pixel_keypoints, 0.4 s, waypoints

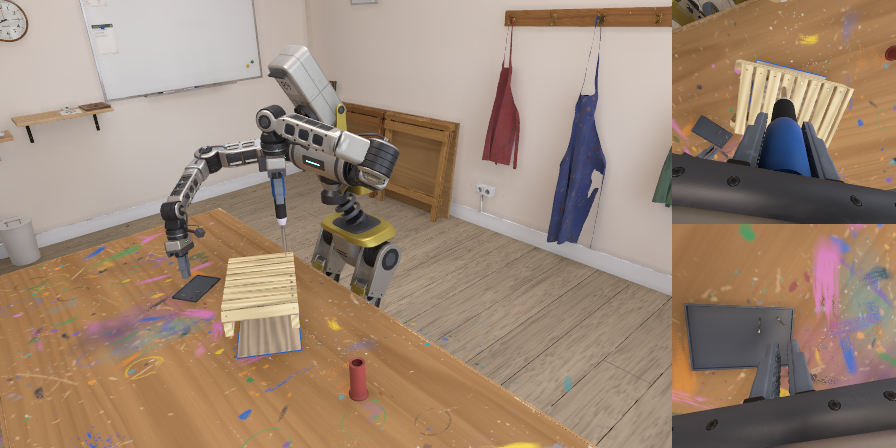R -487 162 1581, 14 97 19, -7 21 -98, 10. L -151 -74 1302, 5 91 42, 13 41 -90, 36. Base. Camera 868, -6 -91 -42

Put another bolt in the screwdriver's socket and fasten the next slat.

R339533487349577505342586503 L444410504448479508448469501 B500500500
